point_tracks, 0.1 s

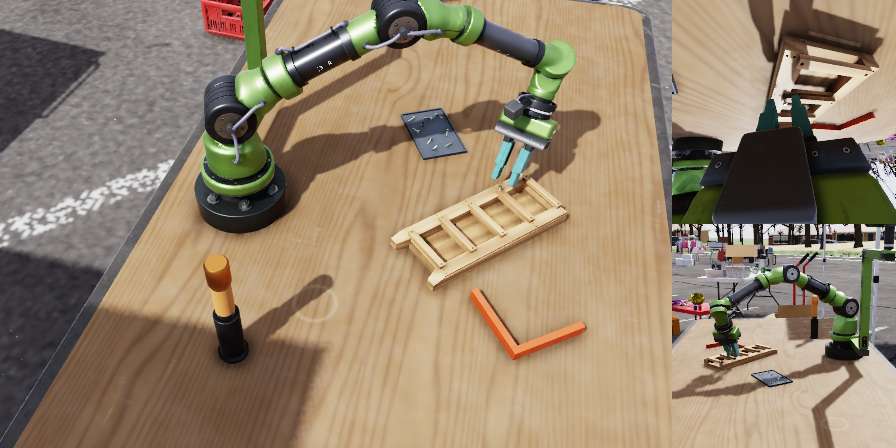R 317 -91 1206, -28 87 40, 83 43 -36, 22. Camera 888, 1 -67 -74
0: (530.5, 114.1, 1.157)
1: (494.3, 169.9, 1.213)
2: (515.1, 179.1, 1.198)

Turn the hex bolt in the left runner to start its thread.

0: (529.9, 111.6, 1.145)
1: (494.5, 168.4, 1.203)
2: (516.5, 176.0, 1.196)
